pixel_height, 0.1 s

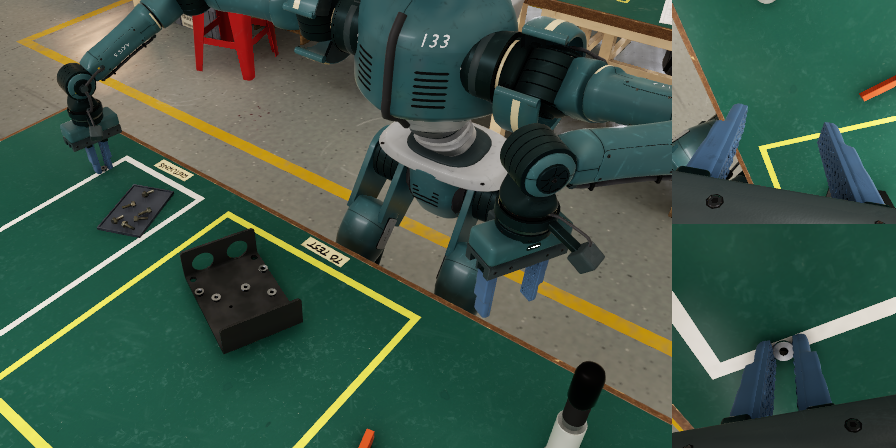R -531 854 1194, 0 100 0, -75 1 -67, 15. L 204 610 562, 0 100 0, -92 0 -40, 58. Base. Camera 867, -1 65 76, 100 1 0

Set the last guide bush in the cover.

R102164013500500500485 L542313257500534500500 B500500500
